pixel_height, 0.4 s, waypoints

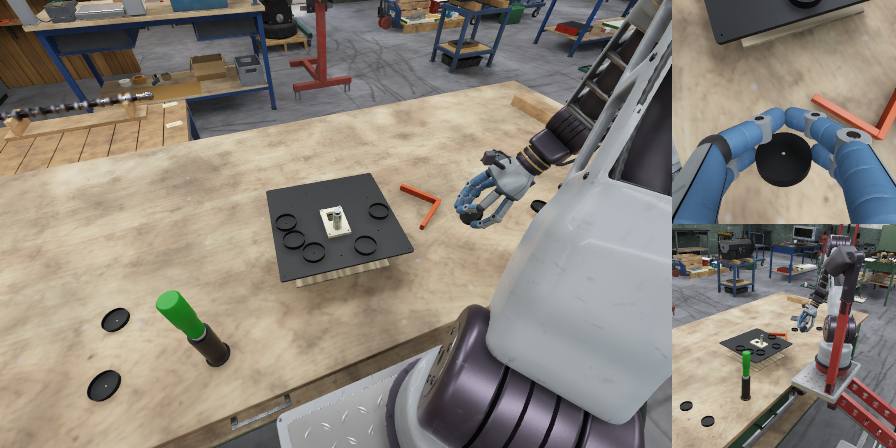R 311 480 478, -51 86 2, 3 0 100, 0, tips 19 -5 147, 18 7 147, -18 31 147, -18 -33 147. Base. Head -21 48. Camera 614, 0 74 67, 100 0 0

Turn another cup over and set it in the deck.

R425223117504474452500t500503499i500495498m500494499r500506499 E499500
